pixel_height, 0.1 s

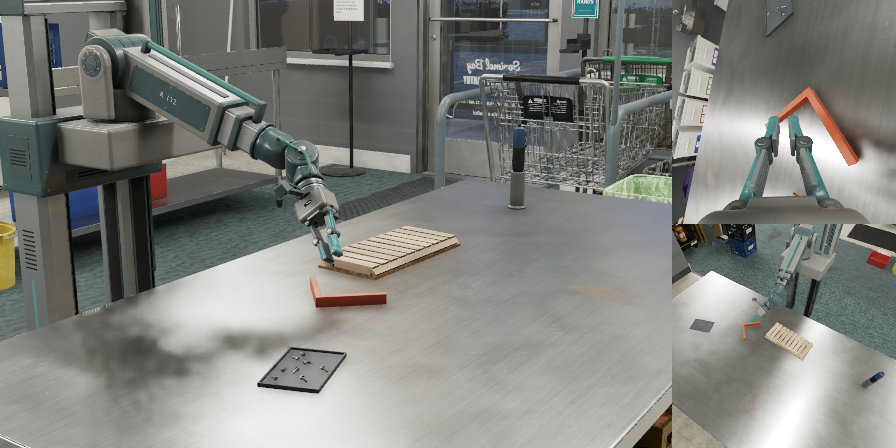R -17 492 1708, 25 61 -75, -74 63 26, 11. Base. Camera 578, 0 25 97, 100 1 0

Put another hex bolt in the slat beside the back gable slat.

R328259089526526478500
